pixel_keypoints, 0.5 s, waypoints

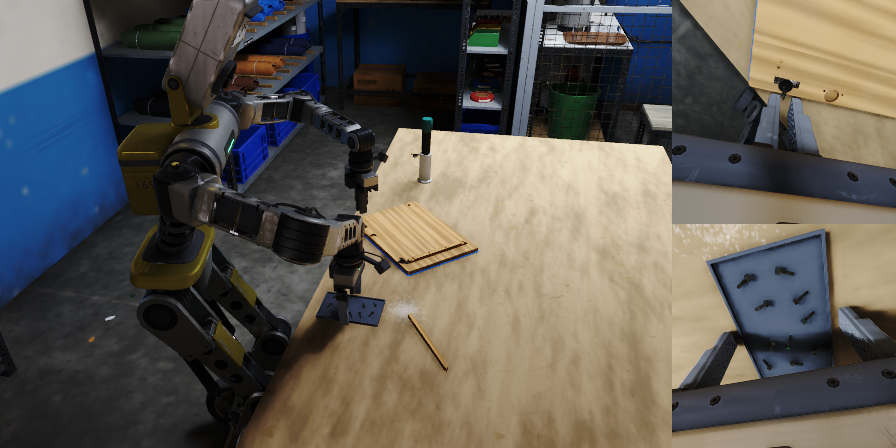R 35 189 1386, 4 86 51, -27 50 -82, 110. L 73 -47 1674, 3 86 51, 46 44 -77, 10. Base. Camera 888, -4 -86 -51

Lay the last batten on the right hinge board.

R516534478525576477510623481 L524418500 B500500500
